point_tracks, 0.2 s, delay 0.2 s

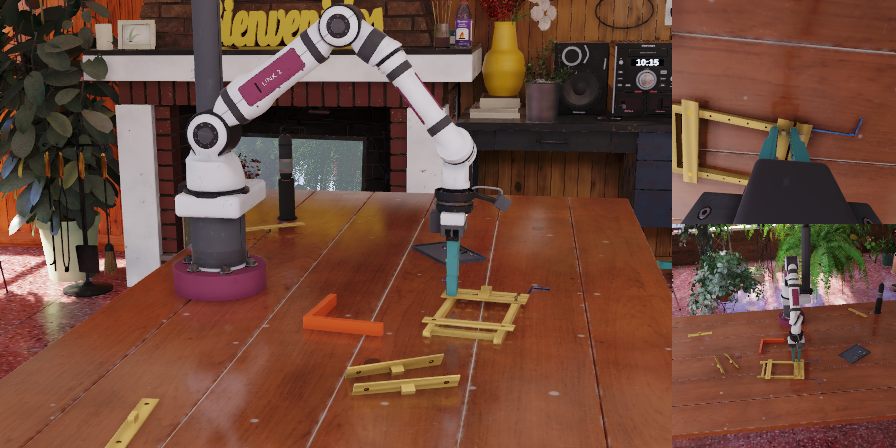R 203 109 1656, 0 98 22, 21 -21 95, 16. Camera 514, -1 -97 -23
0: (453.3, 218.3, 1.630)
1: (450.3, 288.4, 1.639)
2: (452.3, 282.7, 1.674)

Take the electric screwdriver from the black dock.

0: (453.4, 212.3, 1.629)
1: (450.4, 282.5, 1.638)
2: (452.2, 276.9, 1.672)
